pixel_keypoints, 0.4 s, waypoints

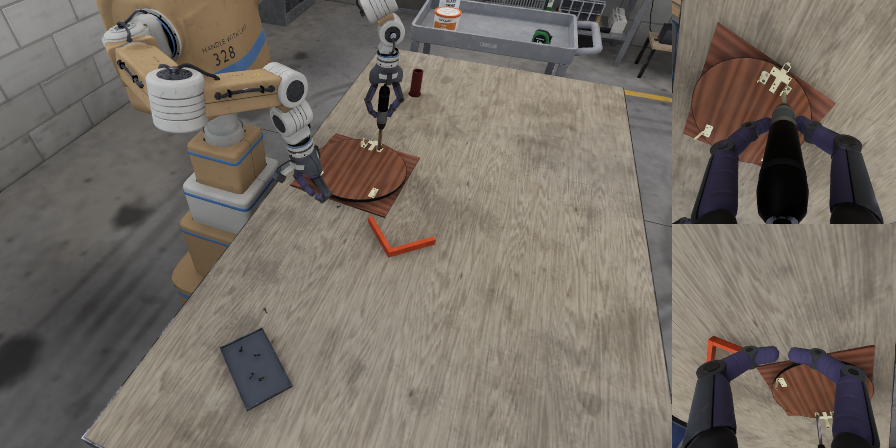R -50 -65 1047, 17 66 73, -67 -47 58, 9, tips 0 -13 130, 0 12 130. L 137 -326 1258, -1 72 69, 99 -10 12, 23, tips 0 20 146, 0 -20 146. Base. Camera 824, 1 -70 -71

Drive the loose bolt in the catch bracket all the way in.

R468402500483464498474454502t500500500i500501501 L549276502550334501540335503t500477490i500535481
